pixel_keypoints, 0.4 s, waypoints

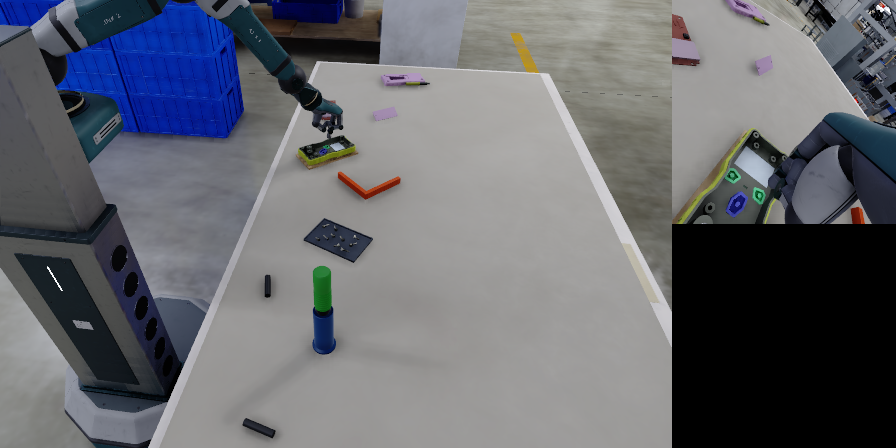R -21 -272 1392, 0 75 66, 89 -30 34, 0, tips 21 44 80, 18 48 125, 7 44 74. Base. Camera 1551, 0 -75 -66

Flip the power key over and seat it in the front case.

R488319517486373516494369518t501500501i499500500m500500500 B501500501
